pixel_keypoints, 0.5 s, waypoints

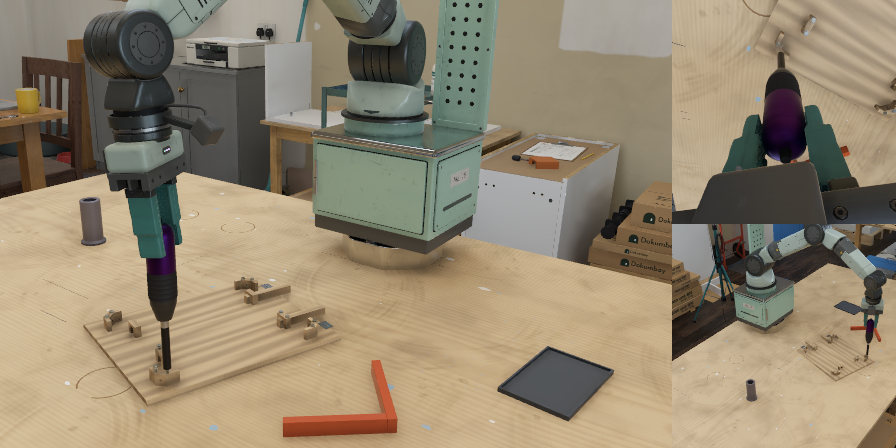R -206 20 797, 7 95 30, 22 -31 92, 34. Camera 485, 2 -95 -33

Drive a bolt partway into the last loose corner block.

R310380503321533524329525484
